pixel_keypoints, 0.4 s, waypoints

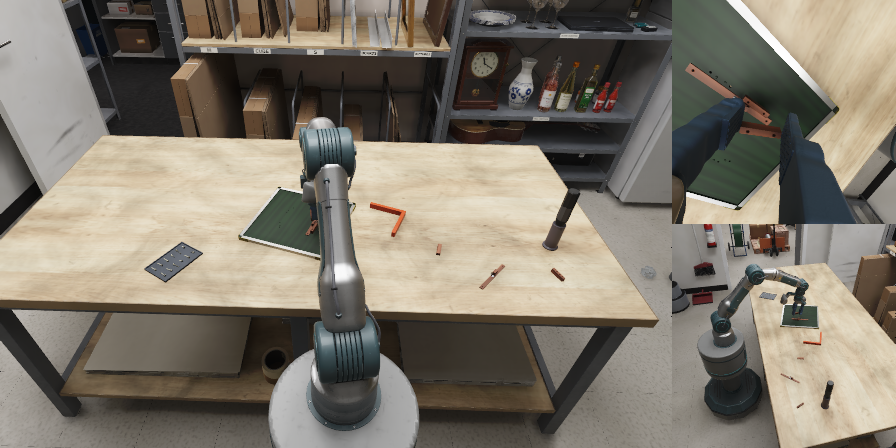R -62 -28 1353, 3 90 44, 11 43 -89, 44. Base. Camera 926, 1 -77 -63

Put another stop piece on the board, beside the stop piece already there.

R487427538487474533483483542 B500500500
